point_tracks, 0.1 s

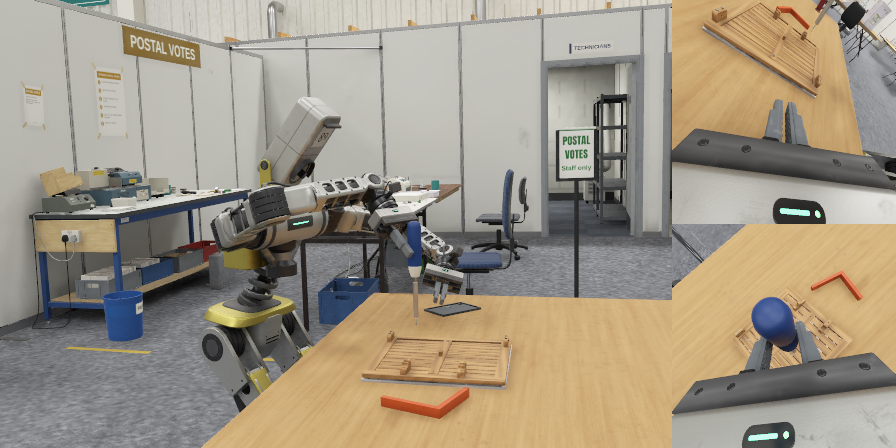R 186 62 1666, 49 73 -48, -77 10 -63, 33. L 288 209 1972, -23 52 -82, -96 -26 11, 6. Base. Camera 529, -4 -99 -12
0: (386.9, 212.7, 1.723)
1: (421.4, 247.9, 1.682)
2: (405.8, 250.8, 1.649)
10: (442.8, 273.1, 2.071)
11: (433.6, 296.6, 1.974)
12: (442.7, 299.1, 1.971)
base: (0.000, 0.000, 0.000)

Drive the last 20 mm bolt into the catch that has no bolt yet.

0: (386.3, 217.3, 1.684)
1: (417.0, 254.6, 1.630)
2: (401.8, 256.8, 1.608)
10: (440.8, 268.4, 2.088)
11: (434.4, 295.2, 1.995)
12: (443.8, 298.0, 1.995)
